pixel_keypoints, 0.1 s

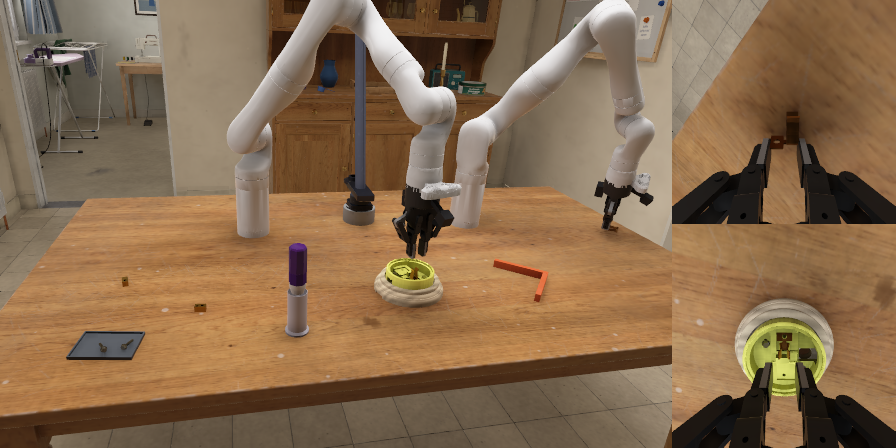R 182 50 1074, -3 92 39, -90 15 -41, 22. L 845 -13 1493, 9 81 58, -53 53 -66, 25. Camera 578, 4 -92 -39

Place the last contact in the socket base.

L780432494770485500771480489
